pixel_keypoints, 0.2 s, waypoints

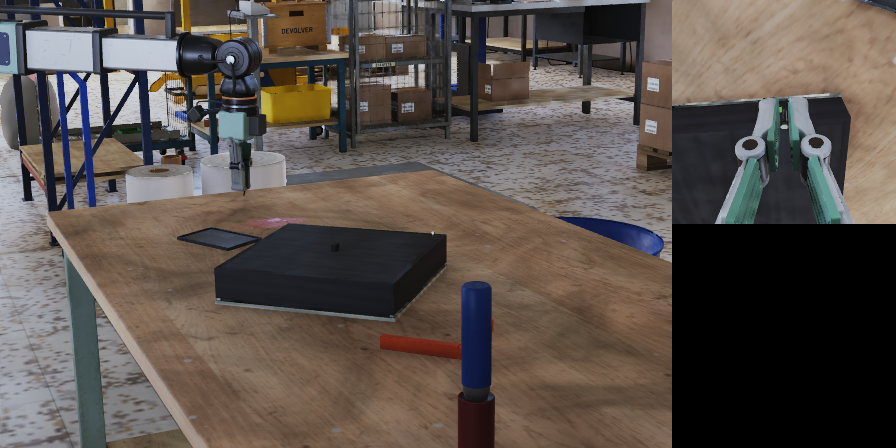R -175 -77 2058, -1 97 25, 39 -23 89, 6. Base. Camera 583, -2 -97 -25

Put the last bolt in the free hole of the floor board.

R402339489403439489410437485
